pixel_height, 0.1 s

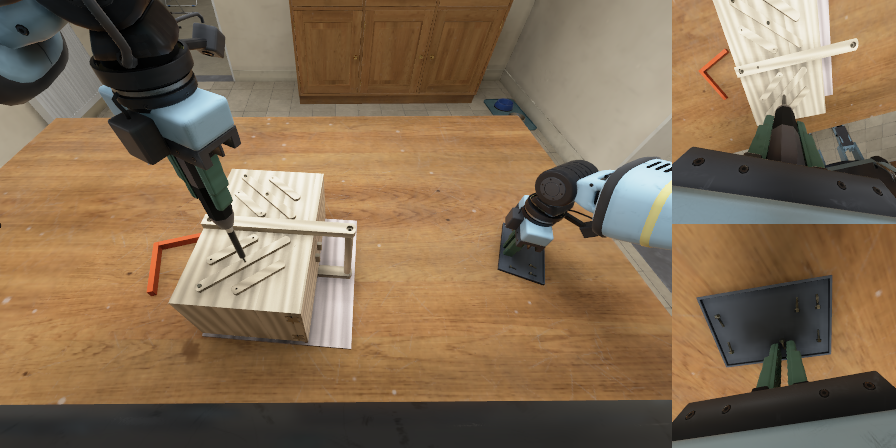R 410 554 368, 0 100 0, -34 0 -94, 9. L -151 238 238, 0 100 0, 87 0 -50, 29. Base. Camera 569, 0 78 62, 100 0 0

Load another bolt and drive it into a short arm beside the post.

R509247015500500500491 L208190332500500500471
